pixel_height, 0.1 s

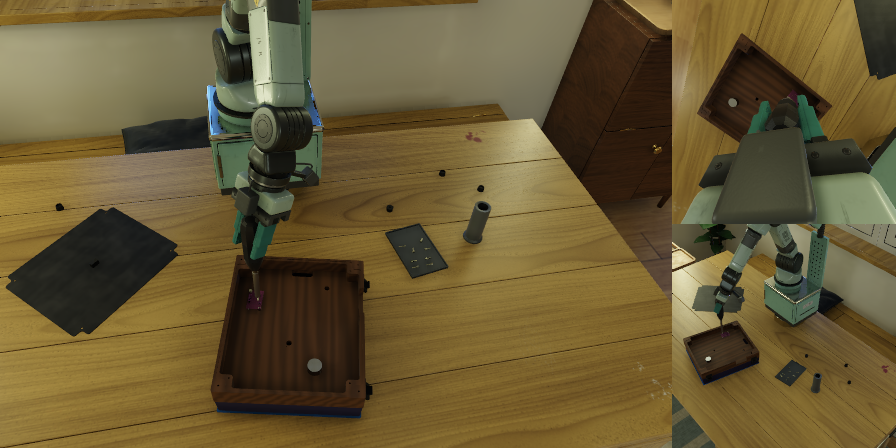R -118 710 610, -26 93 -27, -72 0 70, 38. Camera 973, 3 73 68, 100 -5 0

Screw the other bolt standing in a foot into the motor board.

R250247249500500500490
